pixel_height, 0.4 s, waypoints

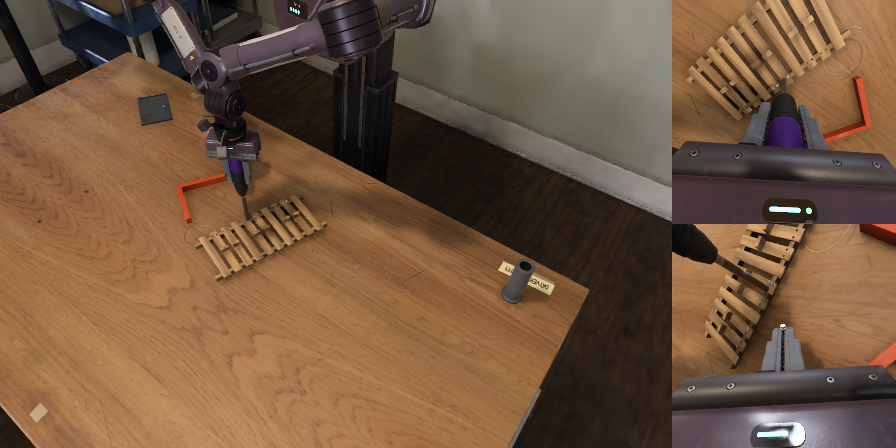R -242 906 961, 21 69 -69, -84 49 24, 2. L -218 799 854, 0 100 -1, -99 0 12, 31. Base. Camera 964, 1 75 66, 100 -1 0

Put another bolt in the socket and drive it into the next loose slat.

R256193053476461539498 L239177161500500500469 B500500500
